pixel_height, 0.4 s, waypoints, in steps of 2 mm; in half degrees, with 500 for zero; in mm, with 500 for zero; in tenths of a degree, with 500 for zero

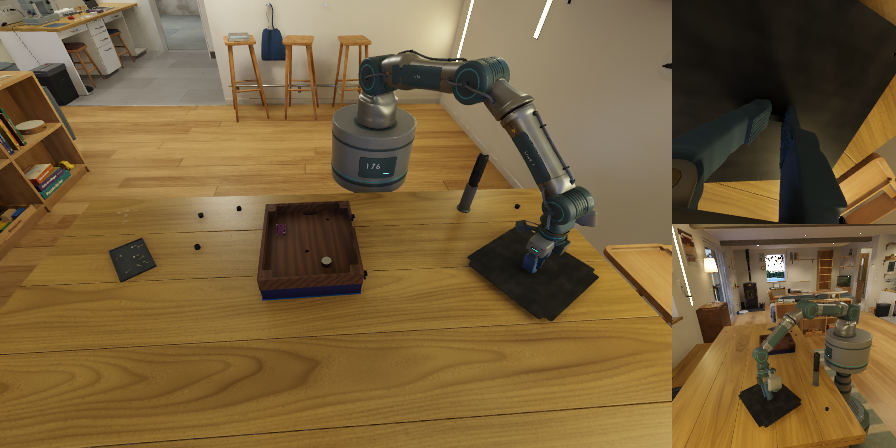R 602 678 600, 20 97 13, 81 -24 54, 17. Base. Camera 1467, 1 67 75, 100 -2 0

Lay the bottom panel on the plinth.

R497244427500475500493 B500500500
